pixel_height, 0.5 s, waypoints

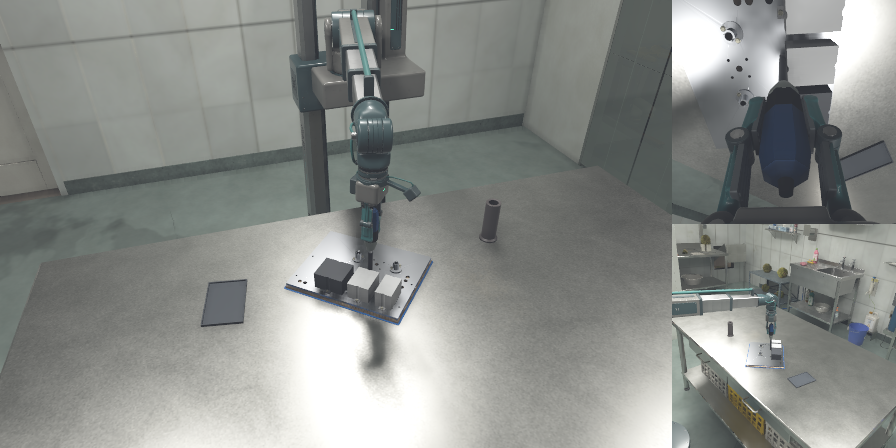R 53 667 939, -3 100 -5, -45 -6 -89, 30. Base. Camera 831, -2 57 82, 100 4 0

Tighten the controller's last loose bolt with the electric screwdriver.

R370231160501500500490 B500500500
